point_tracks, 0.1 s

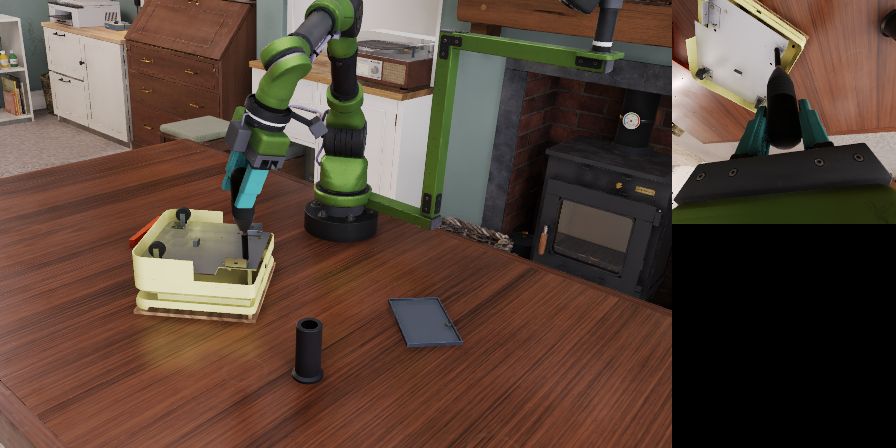R -151 -51 999, -37 80 46, 52 59 -61, 38. Camera 1362, 5 -92 -40
0: (262.4, 122.6, 0.944)
1: (229.9, 180.0, 1.017)
2: (245.8, 201.0, 0.982)

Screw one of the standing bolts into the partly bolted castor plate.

0: (262.2, 124.4, 0.946)
1: (234.8, 188.3, 1.008)
2: (240.4, 195.6, 0.995)
